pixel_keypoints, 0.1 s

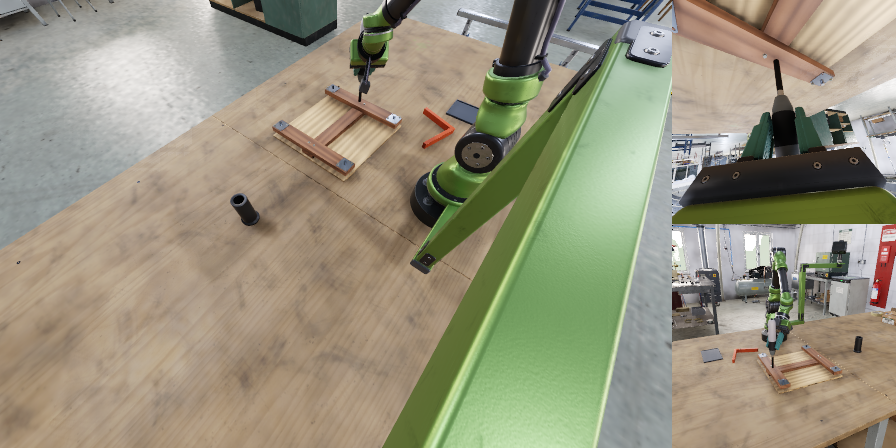R 81 -468 684, -3 -26 96, -100 5 -2, 32. Camera 527, 0 -47 -88

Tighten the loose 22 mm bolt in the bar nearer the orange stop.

R533241505533269504519270504
